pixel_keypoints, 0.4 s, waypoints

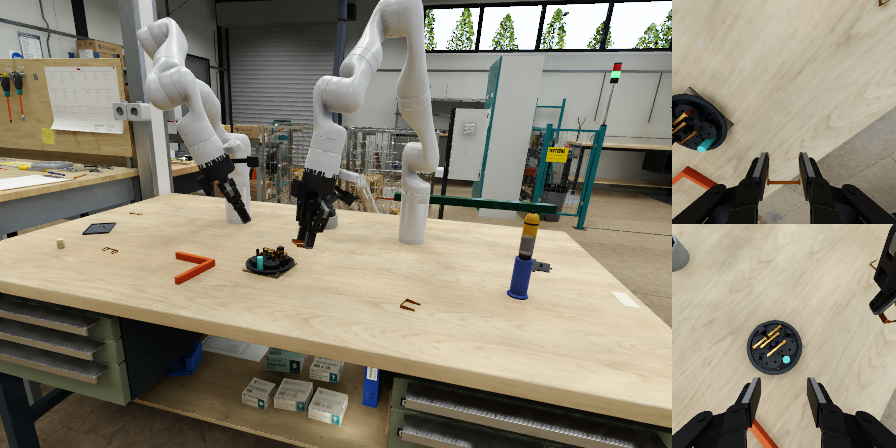R -234 -31 906, 37 83 42, 38 28 -88, 50. L -66 26 818, -23 96 17, 47 26 -84, 34. Camera 410, 3 -96 -29

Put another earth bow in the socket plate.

R357406496396461476388470468 L468436518444507540444502507
